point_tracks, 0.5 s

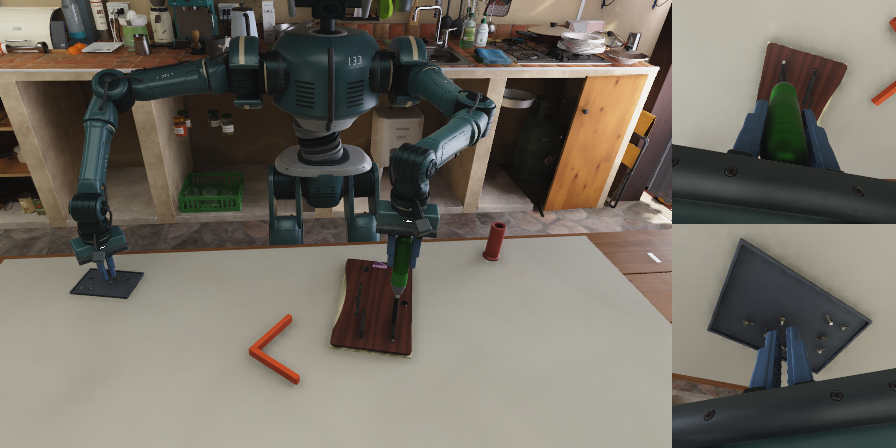R -576 124 1149, -10 77 63, -79 33 -52, 8. L 129 71 894, -2 84 55, -99 -8 8, 33. Base. Camera 1543, 2 -83 -55
0: (96.4, 236.5, 1.073)
1: (112.9, 269.8, 1.156)
2: (101.4, 274.0, 1.142)
10: (407.4, 206.7, 0.828)
11: (387.4, 257.8, 0.896)
12: (414.2, 260.1, 0.892)
base: (0.000, 0.000, 0.000)

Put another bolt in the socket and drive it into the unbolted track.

0: (96.9, 237.7, 1.076)
1: (113.6, 270.9, 1.160)
2: (101.7, 275.2, 1.145)
10: (407.3, 206.1, 0.828)
11: (395.6, 258.0, 0.894)
12: (405.8, 258.9, 0.893)
